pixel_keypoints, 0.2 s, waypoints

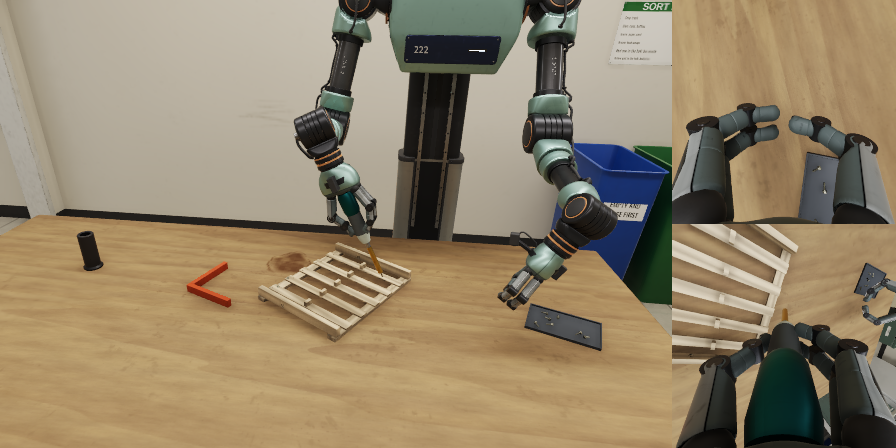R 51 7 948, 40 88 26, 88 -29 -38, 21, tips 0 -20 145, 12 19 146, -12 17 146. L 354 161 905, -54 75 39, 40 -19 90, 9, tips 0 13 130, 12 -12 130, -12 -12 130. Base. Camera 605, 1 -90 -43

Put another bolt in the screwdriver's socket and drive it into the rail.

R487422523497498526508494534t500524489i500481492m500484494 L711553507677616504672618509t500500500i500500500m500500500 B500500500
